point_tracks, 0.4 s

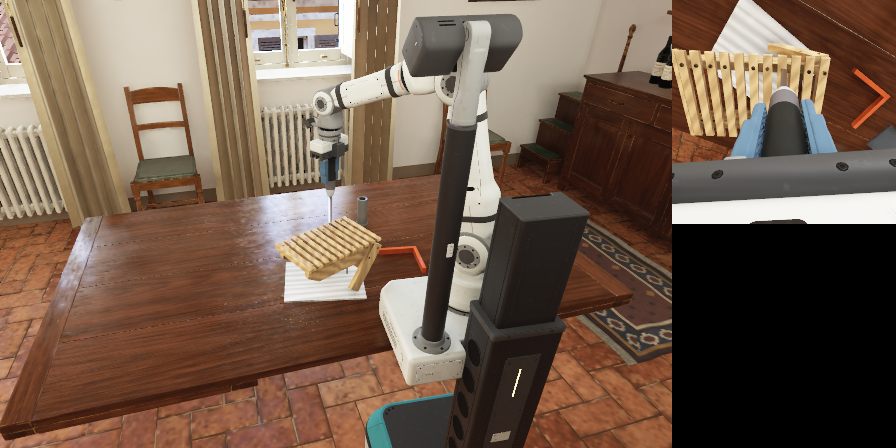R -18 -136 1309, 0 86 51, 69 -37 63, 31. Base. Camera 874, 0 -86 -50
0: (328.6, 137.2, 1.248)
1: (322.6, 179.1, 1.293)
2: (334.7, 173.9, 1.325)
base: (0.000, 0.000, 0.000)

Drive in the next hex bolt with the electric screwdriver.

0: (328.3, 137.3, 1.249)
1: (326.1, 177.7, 1.303)
2: (330.9, 175.6, 1.316)
